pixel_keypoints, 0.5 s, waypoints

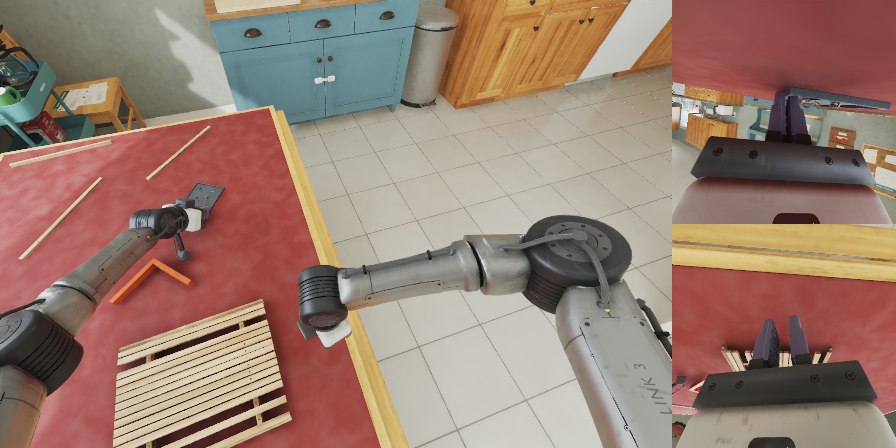R -19 210 581, 1 58 81, 54 68 -49, 16. L -384 -33 837, 20 -19 96, -97 -21 16, 3. Base. Head 0 54. Camera 683, 0 -59 -81

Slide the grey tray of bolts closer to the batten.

R487624499485644499494667499 L317519459356505459360509458 B500500500
